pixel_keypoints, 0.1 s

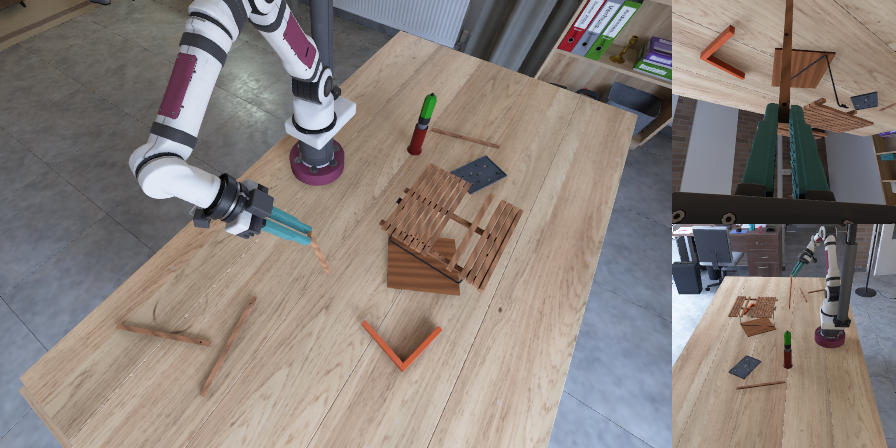R -58 19 534, 68 36 64, 6 -90 43, 10. Camera 725, 0 -50 -87

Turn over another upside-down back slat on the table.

R404488580462535535465518532
